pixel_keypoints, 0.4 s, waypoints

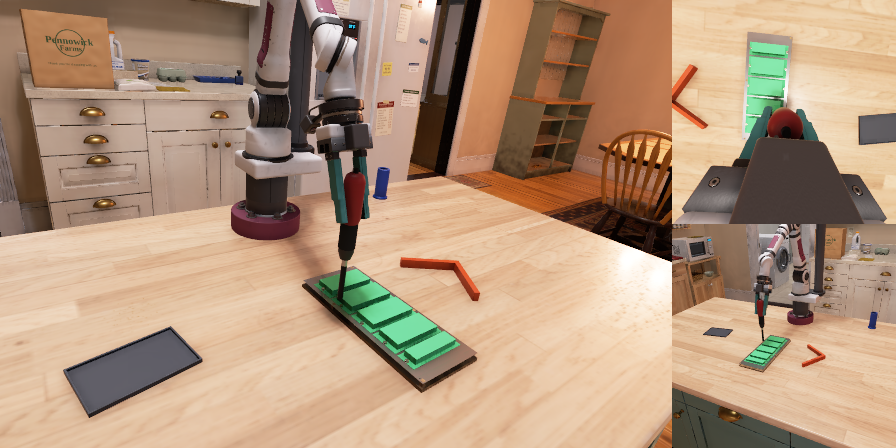R 27 -17 656, 11 99 13, -80 17 -58, 34. Camera 431, 9 -92 -39

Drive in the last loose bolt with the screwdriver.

R495361537507470520498472551
